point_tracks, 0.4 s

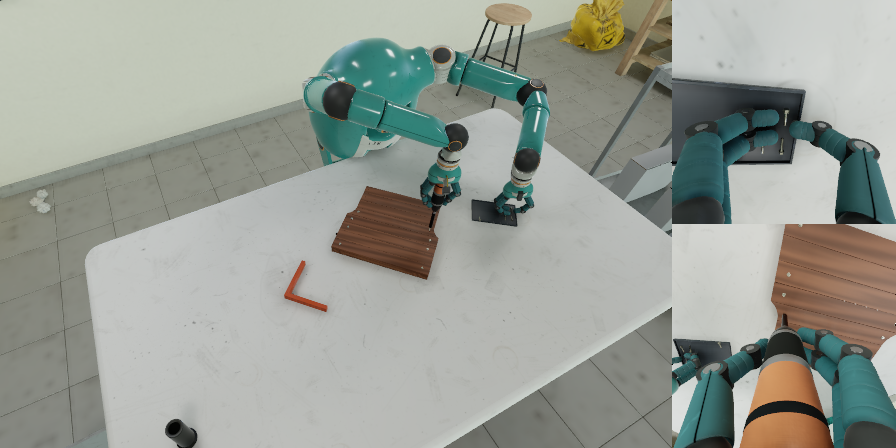R 302 -69 1219, 1 64 77, -100 -4 5, 25, tips 0 -22 145, 12 22 146, -12 19 146. L 600 -39 1404, 12 65 75, 98 3 -18, 10, tips 0 14 130, 12 -13 131, -12 -13 131. Base. Camera 1065, -1 -64 -77
0: (444.2, 170.1, 1.127)
1: (444.1, 200.2, 1.218)
2: (428.7, 199.6, 1.220)
3: (0.000, -0.022, 0.145)
4: (0.012, 0.022, 0.146)
5: (-0.012, 0.019, 0.146)
10: (517.6, 186.5, 1.314)
11: (514.8, 211.6, 1.401)
12: (505.4, 211.4, 1.407)
13: (0.000, 0.014, 0.130)
14: (0.012, -0.013, 0.131)
15: (-0.012, -0.013, 0.131)
base: (0.000, 0.000, 0.000)

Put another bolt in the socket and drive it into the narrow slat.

0: (444.3, 170.9, 1.129)
1: (441.7, 200.8, 1.221)
2: (431.4, 200.3, 1.222)
3: (0.000, -0.008, 0.140)
4: (0.012, 0.009, 0.142)
5: (-0.012, 0.010, 0.143)
10: (516.8, 187.5, 1.318)
11: (512.4, 212.5, 1.407)
12: (505.8, 212.3, 1.410)
13: (0.000, 0.010, 0.130)
14: (0.012, -0.009, 0.131)
15: (-0.012, -0.009, 0.131)
